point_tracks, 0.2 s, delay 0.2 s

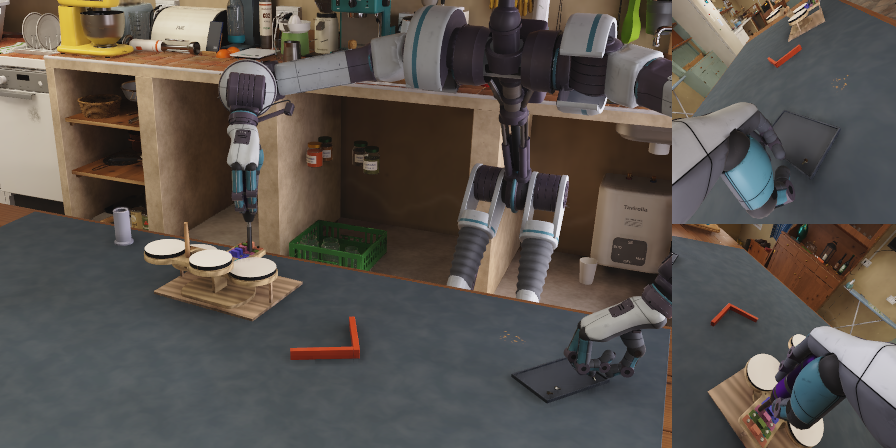R -192 -49 1740, 1 93 37, -11 37 -92, 25, tips 22 36 153, 33 80 154, 9 82 154. L 468 271 1388, -1 93 37, 100 2 -4, 3, tips 24 -41 133, 27 -75 136, 9 -54 93. Base. Camera 1547, 0 -93 -37
0: (245.8, 148.8, 1.696)
1: (250.5, 197.5, 1.761)
2: (246.4, 204.4, 1.720)
3: (0.022, 0.036, 0.153)
4: (0.033, 0.080, 0.154)
5: (0.009, 0.082, 0.154)
10: (608.5, 316.2, 1.343)
11: (605.9, 376.5, 1.387)
12: (592.7, 376.1, 1.388)
13: (0.024, -0.041, 0.133)
14: (0.027, -0.075, 0.136)
15: (0.009, -0.054, 0.093)
base: (0.000, 0.000, 0.000)

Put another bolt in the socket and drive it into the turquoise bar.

0: (245.7, 148.4, 1.697)
1: (249.8, 198.1, 1.756)
2: (247.0, 202.7, 1.728)
3: (0.022, 0.062, 0.144)
4: (0.032, 0.070, 0.152)
5: (0.008, 0.066, 0.147)
10: (608.6, 316.0, 1.344)
11: (606.0, 376.3, 1.387)
12: (592.8, 375.9, 1.388)
13: (0.024, -0.041, 0.134)
15: (0.008, -0.055, 0.093)
